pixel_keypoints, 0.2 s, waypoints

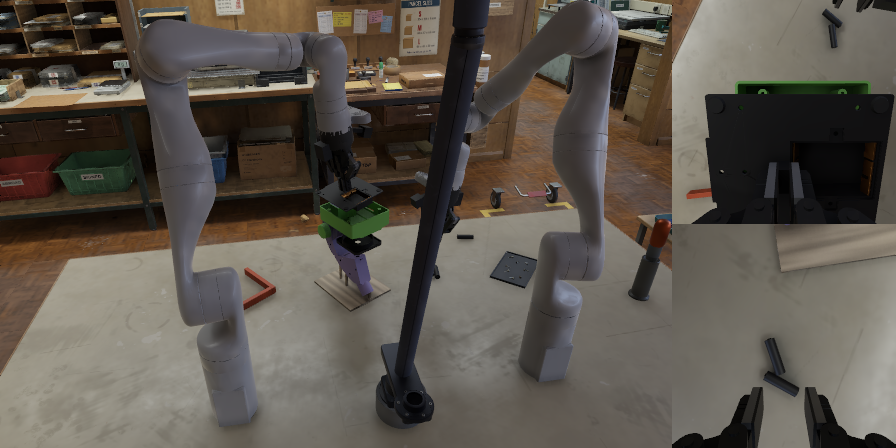R 257 23 1290, -15 89 43, -47 -45 76, 30. L 20 -102 1168, 15 81 57, 60 38 -70, 7. Camera 813, -3 -87 -50

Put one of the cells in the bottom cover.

R607478535605544530591533525 L500368500510437502505434497
